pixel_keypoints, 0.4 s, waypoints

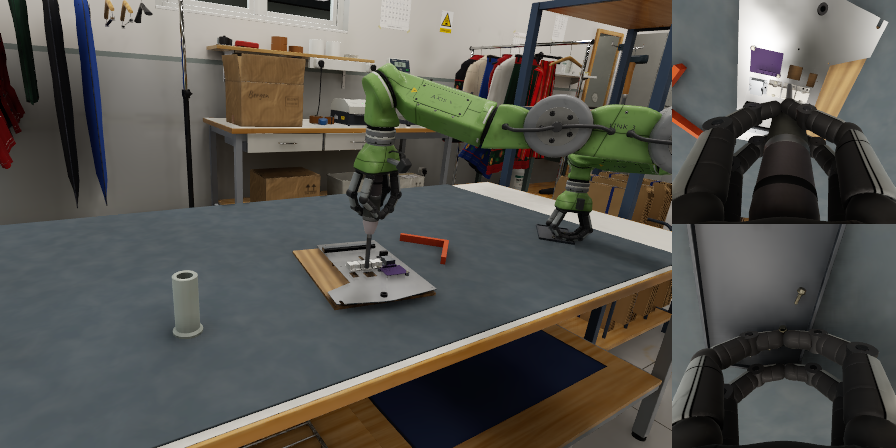R 689 49 1259, -7 97 25, 99 10 -13, 0, tips 18 -7 130, 18 7 130, -18 6 130, -18 -6 130. L 79 -26 902, -5 92 40, -85 17 -50, 0, tips 22 4 141, 18 -10 143, -18 -9 143, -18 17 145. Base. Camera 404, 6 -95 -31

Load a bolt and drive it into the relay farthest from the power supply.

R736465501724523500731524500t500507496i500490494m500489494r500511493 L541403502532485502539483502t496493495i500522488m500521488r500472487 B500500500
